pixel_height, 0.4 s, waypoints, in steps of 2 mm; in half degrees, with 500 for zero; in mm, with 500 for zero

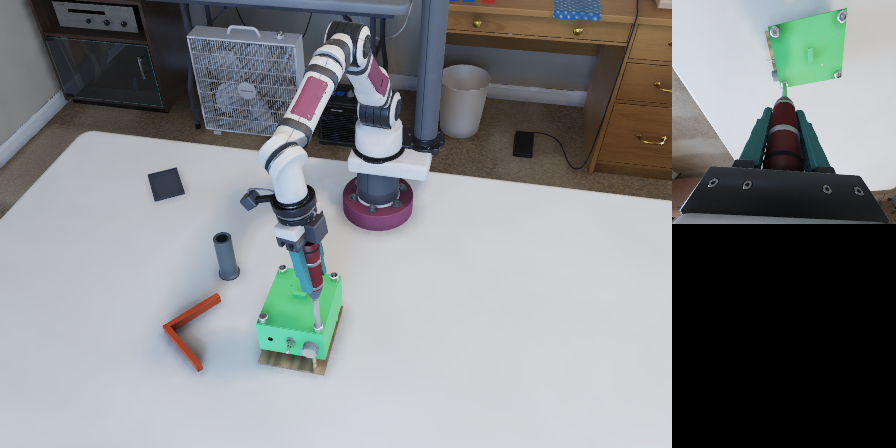R -65 782 717, 13 99 -5, 48 -2 87, 34. Camera 1787, -2 68 73, 100 3 0

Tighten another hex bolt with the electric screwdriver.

R313266512500500500490
